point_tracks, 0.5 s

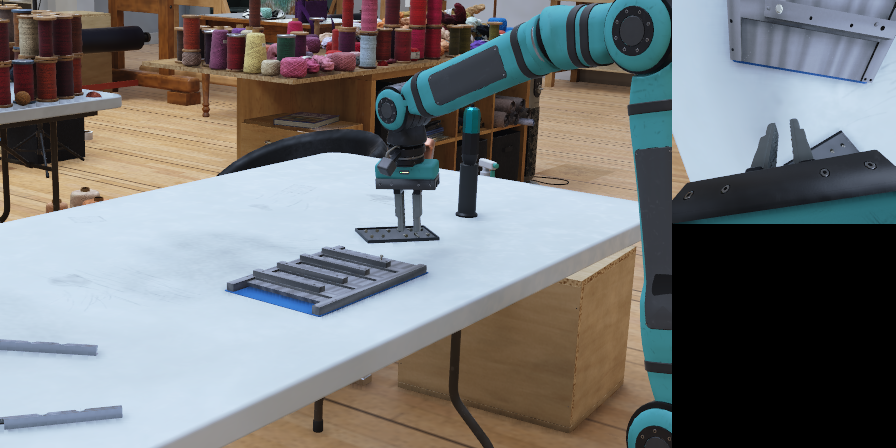R 136 0 2059, 6 95 30, -96 -3 27, 18. Base. Camera 572, 2 -97 -25
0: (405.8, 160.8, 2.023)
1: (418.3, 223.5, 2.054)
2: (398.3, 222.9, 2.064)
base: (0.000, 0.000, 0.000)

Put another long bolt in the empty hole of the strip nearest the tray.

0: (428.1, 178.3, 2.063)
1: (433.4, 213.5, 2.164)
2: (416.7, 215.4, 2.162)
